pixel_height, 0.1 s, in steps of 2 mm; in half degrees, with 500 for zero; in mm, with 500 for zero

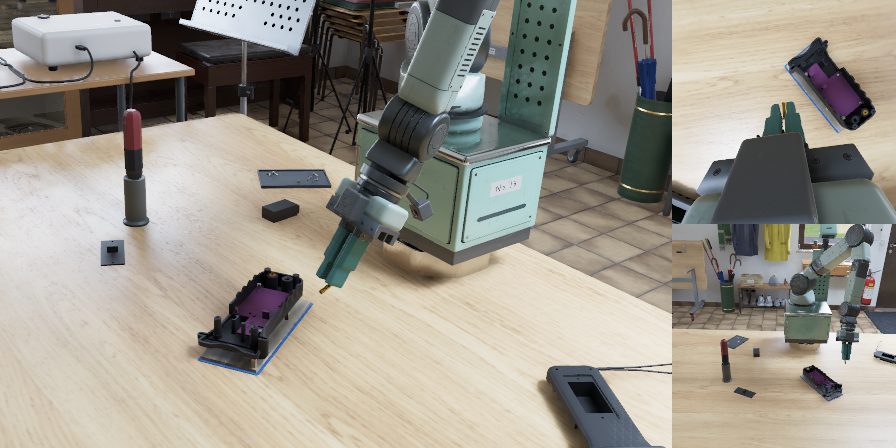R 25 515 998, -43 87 -26, -65 -10 75, 9. Camera 1405, 2 40 91, 100 -6 0

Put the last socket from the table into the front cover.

R332256454522495483491
